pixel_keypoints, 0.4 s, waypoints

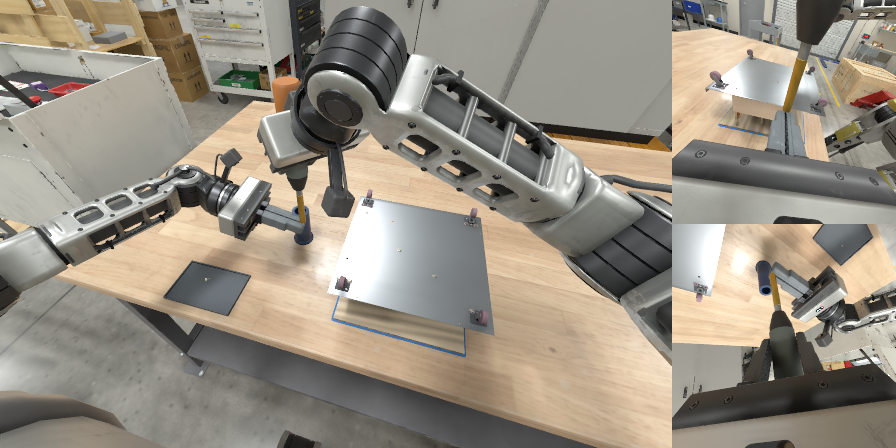R -58 -91 394, -35 9 93, -86 36 -36, 34. L -70 2 494, 94 34 2, -24 70 -68, 2. Base. Head 16 46. Camera 511, 0 -70 -72

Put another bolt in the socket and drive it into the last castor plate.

R465356478466402479452406517 L398467499460505503463496496 B500500500 E501500
